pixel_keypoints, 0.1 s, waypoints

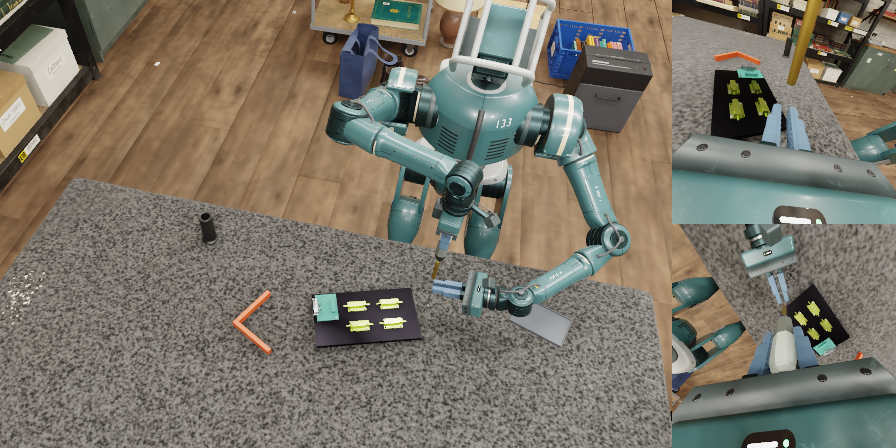R 258 35 1311, -3 61 79, -38 72 -58, 27. L 267 165 1471, -93 -14 33, 32 -74 59, 10. Base. Camera 1359, 3 -62 -79

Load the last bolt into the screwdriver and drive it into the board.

R610467500602512494599521506 L652607498607586500605604497 B500500500
